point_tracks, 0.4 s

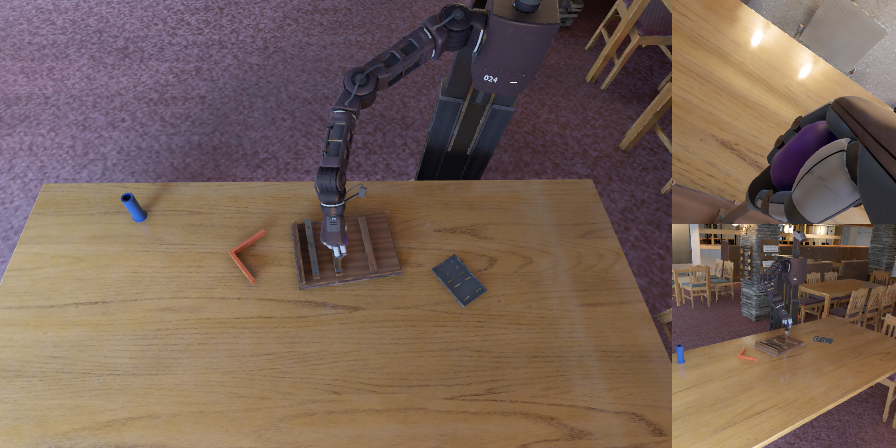R 17 63 1137, 13 53 84, -7 85 -52, 20, tips 13 22 104, 20 53 104, 6 57 104, -8 36 47, -18 35 43. Base. Camera 1180, 2 -52 -85
0: (335.4, 223.0, 1.037)
1: (341.7, 239.7, 1.148)
2: (340.8, 252.7, 1.127)
3: (0.013, 0.022, 0.104)
4: (0.020, 0.053, 0.104)
5: (0.006, 0.057, 0.104)
6: (-0.008, 0.036, 0.047)
7: (-0.018, 0.035, 0.043)
base: (0.000, 0.000, 0.000)

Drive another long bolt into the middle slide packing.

0: (335.5, 225.1, 1.049)
1: (341.6, 243.6, 1.157)
2: (341.0, 251.7, 1.144)
3: (0.016, 0.050, 0.093)
4: (0.018, 0.043, 0.101)
5: (0.005, 0.044, 0.100)
6: (-0.009, 0.036, 0.047)
7: (-0.017, 0.034, 0.043)
